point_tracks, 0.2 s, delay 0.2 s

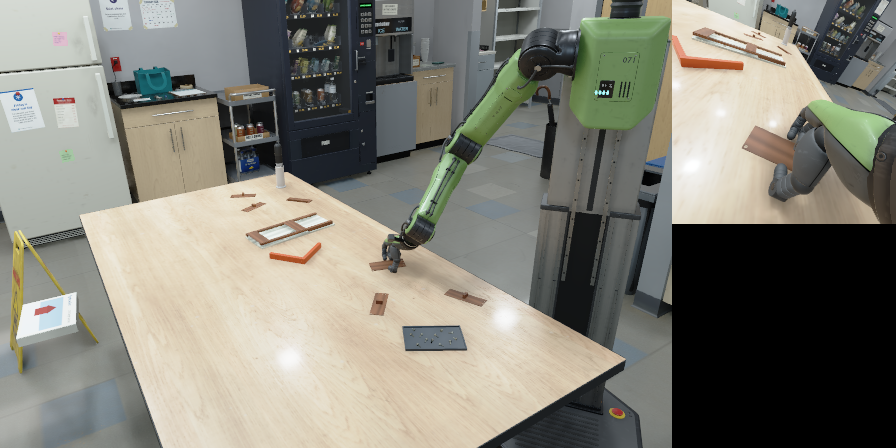R 164 136 1637, -21 88 43, -22 -47 85, 26, tips 16 19 106, 16 75 107, 6 44 74, -10 40 66. Base. Camera 778, -4 -92 -40
0: (395.9, 232.8, 1.585)
1: (388.3, 269.2, 1.617)
2: (383.9, 261.5, 1.656)
3: (0.016, 0.019, 0.106)
4: (0.016, 0.075, 0.107)
5: (0.006, 0.044, 0.074)
6: (-0.010, 0.040, 0.066)
base: (0.000, 0.000, 0.000)

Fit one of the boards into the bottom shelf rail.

0: (395.6, 232.9, 1.584)
1: (388.0, 268.9, 1.619)
2: (384.0, 261.7, 1.655)
3: (0.017, 0.022, 0.106)
4: (0.017, 0.072, 0.107)
5: (0.006, 0.044, 0.072)
6: (-0.010, 0.040, 0.064)
